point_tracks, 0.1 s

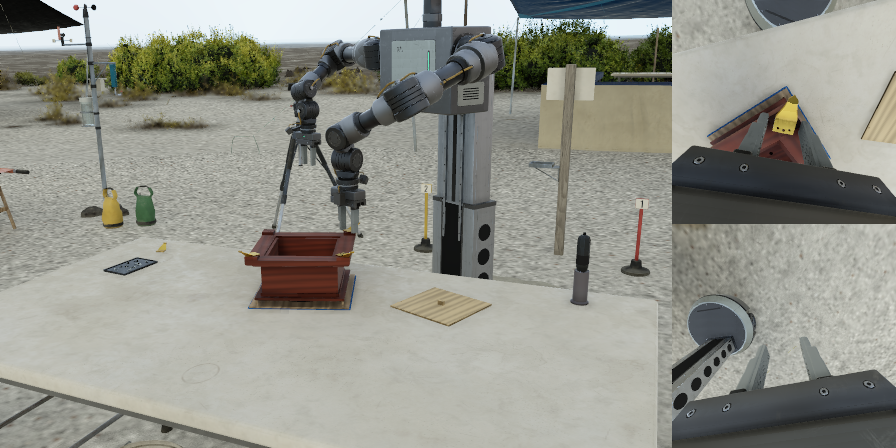R -110 -252 2751, 2 97 26, -64 -18 74, 43. L 39 10 2052, 3 96 26, 64 18 -74, 43. Base. Camera 698, -2 -97 -26
0: (307.1, 131.3, 2.721)
1: (312.8, 161.8, 2.728)
2: (303.2, 160.0, 2.775)
10: (346.8, 187.5, 2.020)
11: (354.7, 228.2, 2.028)
12: (341.0, 224.3, 2.075)
base: (0.000, 0.000, 0.000)

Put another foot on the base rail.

0: (307.2, 131.3, 2.720)
1: (312.9, 161.8, 2.727)
2: (303.3, 160.0, 2.774)
10: (347.0, 186.8, 2.018)
11: (354.9, 227.5, 2.027)
12: (341.2, 223.6, 2.074)
